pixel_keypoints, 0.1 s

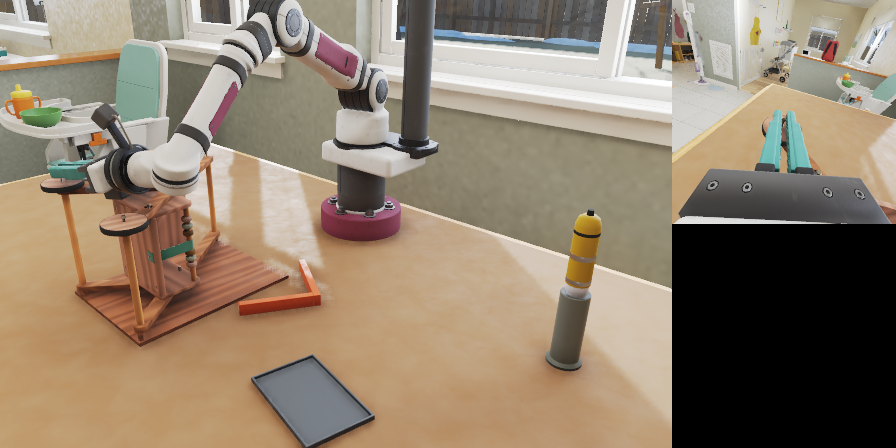R -421 -83 894, -86 -4 51, 47 -44 76, 6. Camera 1261, 0 -92 -40

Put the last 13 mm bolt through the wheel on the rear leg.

R280420502222424505233417500
